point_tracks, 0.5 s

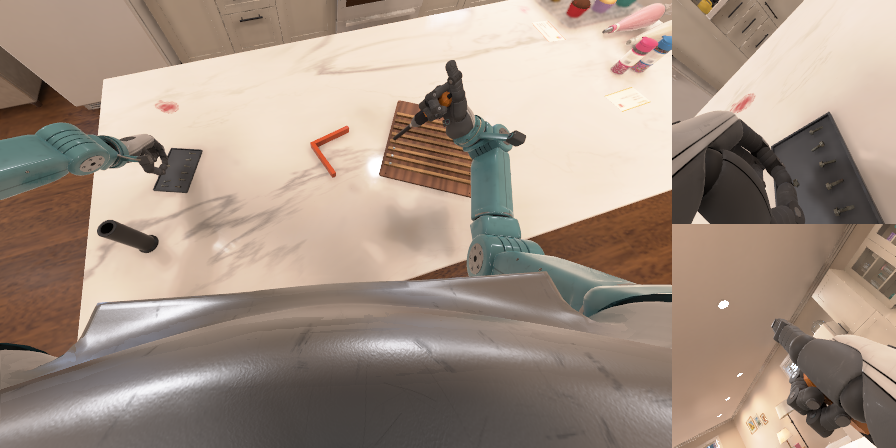R 153 -209 418, -87 36 -33, -32 -93 -17, 0, tips 67 94 79, 22 38 64, 5 34 56. L -470 -157 620, 2 37 93, 20 91 -37, 0, tips 18 -39 106, 19 -52 108, 7 -45 63. Base. Head -4 68. Camera 550, 0 -38 -93
0: (461.2, 99.5, 0.457)
1: (418.2, 116.5, 0.419)
2: (415.5, 105.6, 0.416)
3: (0.067, 0.094, 0.079)
4: (0.022, 0.038, 0.064)
5: (0.005, 0.034, 0.056)
10: (127.2, 134.0, 0.508)
11: (165.0, 169.1, 0.616)
12: (165.6, 163.2, 0.623)
13: (0.018, -0.039, 0.106)
14: (0.019, -0.052, 0.108)
15: (0.007, -0.045, 0.063)
base: (0.000, 0.000, 0.000)
head: (-0.068, 1.186)

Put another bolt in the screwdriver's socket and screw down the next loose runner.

0: (421.0, 98.0, 0.402)
1: (374.0, 145.5, 0.401)
2: (367.9, 136.0, 0.394)
3: (0.063, 0.096, 0.079)
4: (0.023, 0.040, 0.059)
5: (0.005, 0.039, 0.055)
10: (146.3, 137.9, 0.500)
11: (183.2, 173.0, 0.606)
12: (185.3, 166.9, 0.614)
13: (0.018, -0.043, 0.105)
14: (0.020, -0.046, 0.103)
